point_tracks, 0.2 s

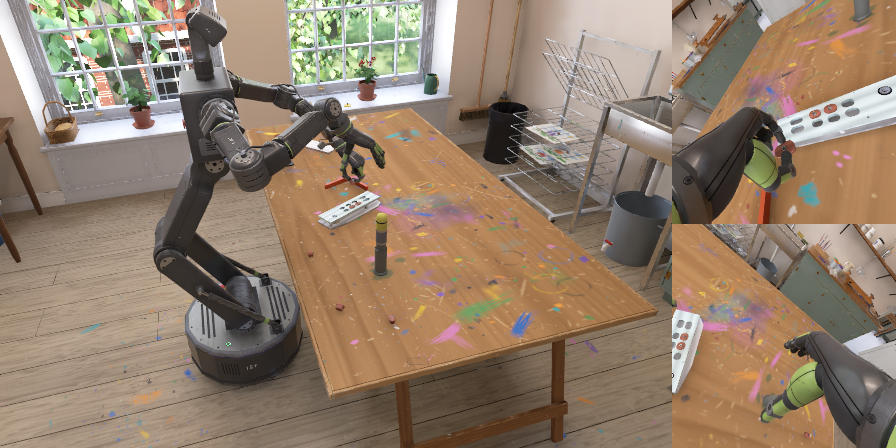R 78 -184 1482, 3 84 55, 96 -17 21, 96, tips 15 -12 123, 21 106 124, 4 106 125, -13 107 122, -28 104 102. L 69 -169 1895, 4 86 51, -86 -23 46, 6, tips 19 -31 107, 19 -61 109, 6 -45 63, -10 -43 56, -22 -42 51. Base. Camera 980, -3 -84 -55
0: (360.1, 127.7, 1.416)
1: (342.3, 166.7, 1.470)
2: (377.6, 161.4, 1.494)
3: (0.015, -0.012, 0.123)
4: (0.021, 0.106, 0.124)
5: (0.004, 0.106, 0.125)
6: (-0.013, 0.107, 0.122)
7: (-0.028, 0.104, 0.102)
10: (351.7, 152.5, 1.835)
11: (349.4, 180.1, 1.902)
12: (355.2, 181.3, 1.889)
13: (0.019, -0.031, 0.107)
14: (0.019, -0.061, 0.109)
15: (0.006, -0.045, 0.063)
16: (-0.010, -0.043, 0.056)
17: (-0.022, -0.042, 0.051)
base: (0.000, 0.000, 0.000)

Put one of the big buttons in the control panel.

0: (360.1, 127.6, 1.417)
1: (342.3, 166.7, 1.470)
2: (377.6, 161.3, 1.494)
10: (357.4, 156.5, 1.816)
11: (355.7, 184.1, 1.882)
12: (359.8, 185.4, 1.871)
13: (0.019, -0.042, 0.101)
14: (0.020, -0.048, 0.102)
15: (0.006, -0.044, 0.063)
17: (-0.021, -0.042, 0.051)
